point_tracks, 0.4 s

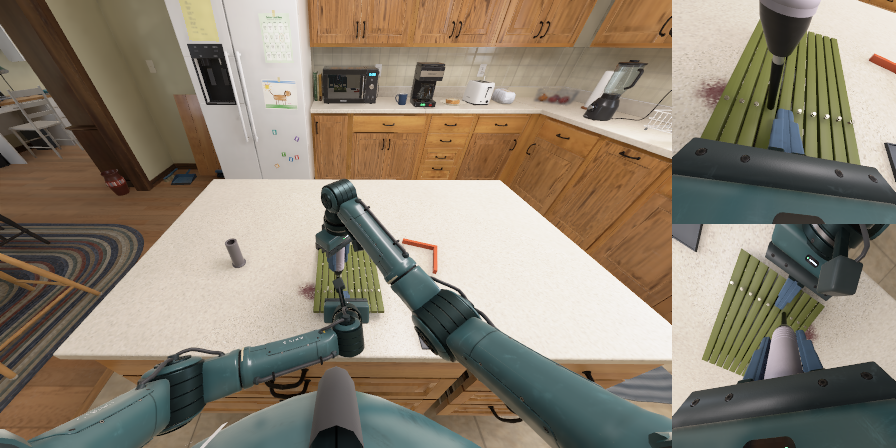R 6 102 607, 0 78 63, -71 45 -55, 34. L 26 213 667, 0 -8 100, 100 0 0, 0. Base. Head 0 39. Camera 634, 0 -78 -63
0: (337.5, 226.8, 0.531)
1: (344.1, 255.5, 0.622)
2: (330.1, 266.2, 0.592)
10: (345.5, 314.1, 0.547)
11: (347.1, 294.6, 0.667)
12: (340.4, 294.5, 0.667)
base: (0.000, 0.000, 0.000)
head: (0.001, 0.679)

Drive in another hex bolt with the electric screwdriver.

0: (338.2, 221.3, 0.522)
1: (340.4, 254.7, 0.602)
2: (335.1, 258.7, 0.591)
10: (345.3, 315.0, 0.550)
11: (346.8, 295.9, 0.670)
12: (340.1, 295.9, 0.670)
head: (-0.001, 0.679)
